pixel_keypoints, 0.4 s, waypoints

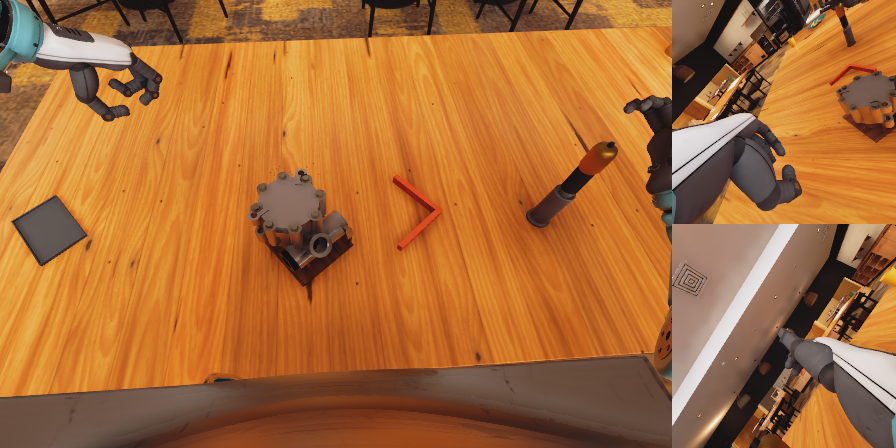R 477 -170 523, -86 -50 -6, 46 -83 30, 0, tips 65 96 80, 23 81 105, 5 84 111. L -306 -175 493, 0 49 87, -71 61 -34, 8, tips 18 -30 107, 18 -64 108, 7 -43 74. Base. Head -3 60. Camera 601, 0 -49 -87

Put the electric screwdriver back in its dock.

done
